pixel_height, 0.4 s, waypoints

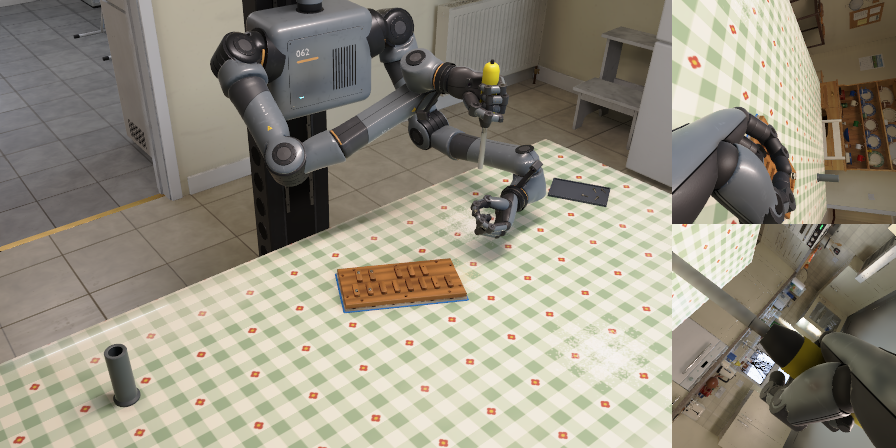R 306 565 1258, 18 2 -98, 98 2 18, 0, tips 38 58 105, 24 36 71, 6 36 70, -12 32 64. L 290 838 1311, -93 -25 -26, -11 -50 86, 0, tips 18 -41 107, 24 -52 108, 6 -44 68, -13 -41 61. Base. Camera 950, -1 55 84, 100 2 0

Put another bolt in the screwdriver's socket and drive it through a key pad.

R497110386501501500500t499504498i500508486m502510487r500512491 L469216110500500500500t501500500i500503498m500500499r500500500 B500500500
